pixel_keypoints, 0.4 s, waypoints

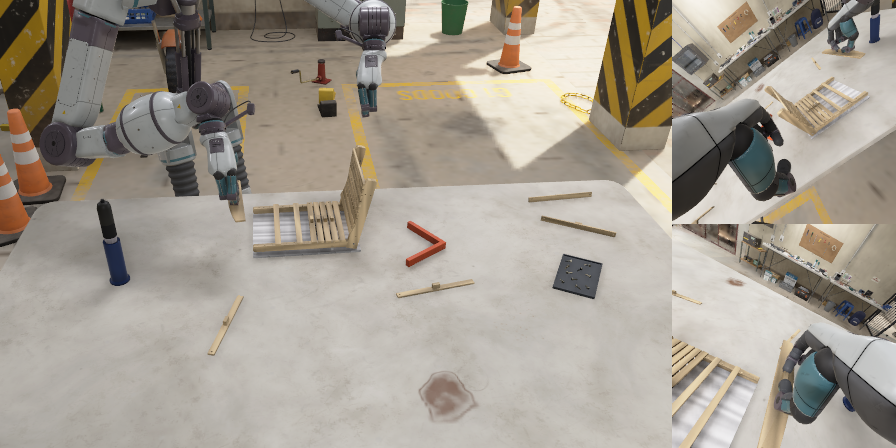R -250 -58 1604, 14 85 52, 8 51 -86, 4, tips 24 40 133, 27 73 135, 9 56 79. L 84 -311 1828, 0 84 54, 0 -54 84, 15, tips 24 -33 133, 26 -82 135, 9 -55 93. Base. Camera 966, 0 -84 -54

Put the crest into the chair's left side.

R407414547418474543417479547t501504499i501495498m500500500 L530272500528331498529336502t500500500i500500500m500500500
